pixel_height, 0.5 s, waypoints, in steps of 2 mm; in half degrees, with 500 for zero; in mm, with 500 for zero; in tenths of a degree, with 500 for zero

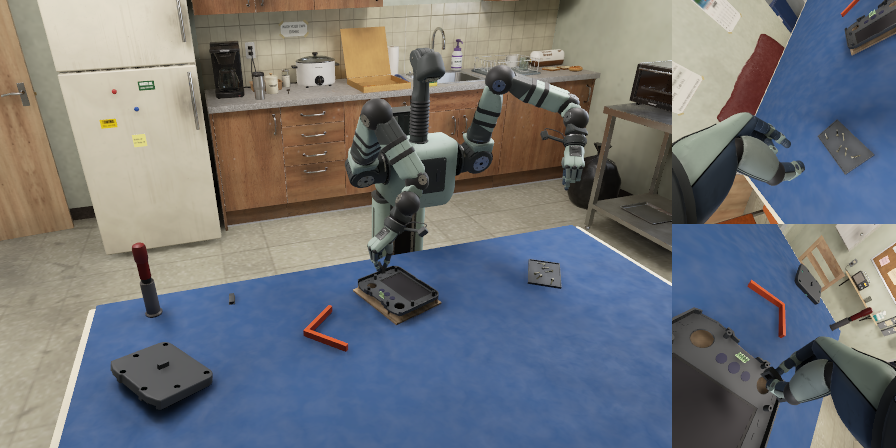R 110 755 1238, 2 100 2, -90 3 -44, 2, tips 14 28 104, 14 48 106, 6 38 53, -8 37 47. L 685 577 1400, 0 100 1, 25 -1 97, 13, tips 13 -21 104, 13 -58 105, 6 -37 62, -8 -34 55. Base. Camera 1615, -1 44 90, 100 3 0

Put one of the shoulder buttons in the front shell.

R362276414500510501498t501510497i502489496m500499501r500500500 L565183519500500500501t500500500i500500500m500500500r500500500 B500499500
